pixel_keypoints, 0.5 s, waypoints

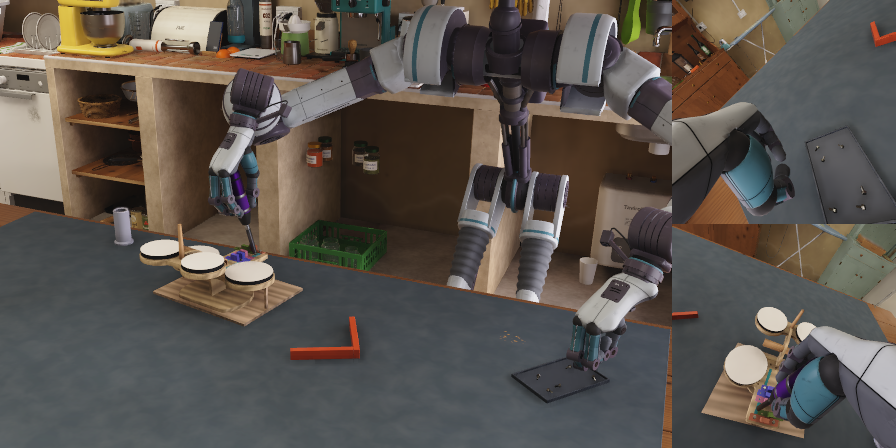R -205 -42 1726, 19 88 43, -68 43 -59, 24, tips 22 37 153, 33 80 154, 9 83 153. L 440 244 1341, -1 93 37, 78 -23 58, 0, tips 24 -44 134, 27 -72 136, 9 -54 93. Base. Camera 1547, 0 -93 -37

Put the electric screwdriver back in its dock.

R394395500412466497402474502t500526491i499491498m499484493 L764618500759707501751715499t500500500i500500500m500500499 B500500500
